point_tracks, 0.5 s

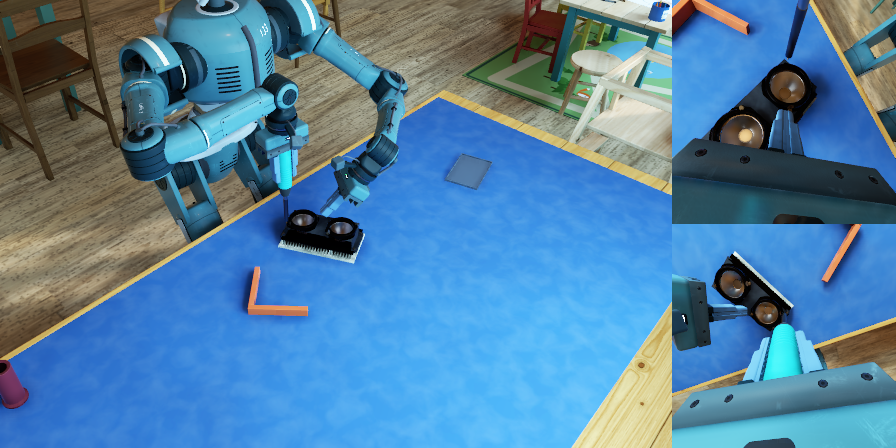R -118 -115 1430, -1 76 65, -79 39 -47, 33. L -24 -33 1544, -63 67 39, -23 -64 73, 0. Base. Camera 1056, 2 -76 -65
0: (280.9, 127.1, 1.353)
1: (292.9, 168.4, 1.443)
2: (273.6, 176.6, 1.418)
10: (356.7, 175.6, 1.497)
11: (324.3, 207.0, 1.551)
12: (326.1, 212.1, 1.537)
base: (0.000, 0.000, 0.000)

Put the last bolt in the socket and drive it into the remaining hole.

0: (280.9, 127.5, 1.354)
1: (287.0, 171.3, 1.436)
2: (279.7, 174.3, 1.426)
10: (356.7, 175.6, 1.497)
11: (324.3, 207.0, 1.551)
12: (326.0, 212.0, 1.537)
